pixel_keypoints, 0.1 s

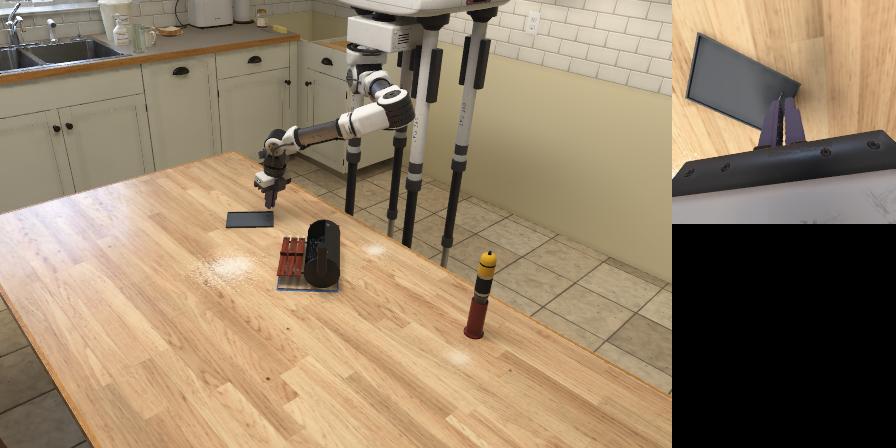R -209 -65 1785, -17 78 61, 71 -33 62, 5. Base. Camera 891, 4 -87 -50

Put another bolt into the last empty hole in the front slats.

R439421501430471498438465503
